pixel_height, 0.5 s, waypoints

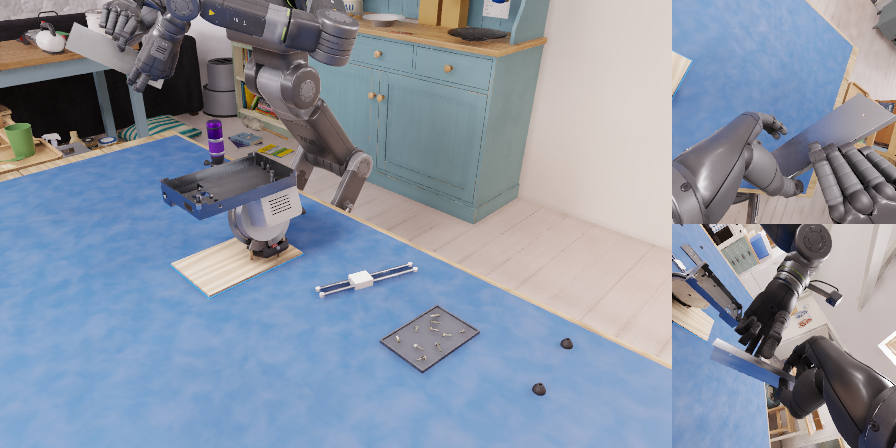R -480 258 1235, -27 80 -54, 41 -41 -81, 0, tips 17 41 106, 19 52 107, 7 45 63, -10 43 56, -22 41 51. L -435 283 1238, -52 39 76, 26 -78 57, 75, tips 15 -2 125, 24 -91 125, 7 -92 125, -10 -40 66, -21 -39 59. Base. Camera 621, 0 49 87, 100 0 0

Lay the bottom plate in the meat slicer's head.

R117052363t502511494i503487490m500500500r499500500l501499501 L139064335501499501499t500500500i500502500m500501500r500500500l500500500 B500500500
